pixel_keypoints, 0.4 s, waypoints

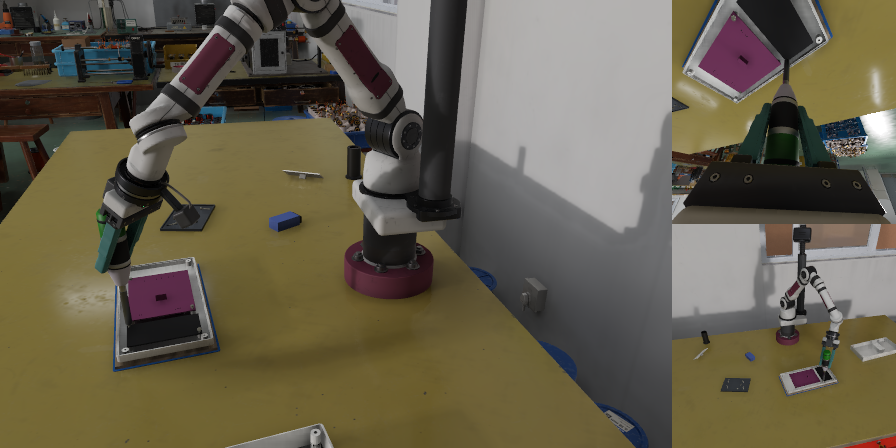R -337 51 864, -45 71 55, -43 37 -83, 37. Camera 1303, 0 -91 -41

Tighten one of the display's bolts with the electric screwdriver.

R300467503285548485275556520
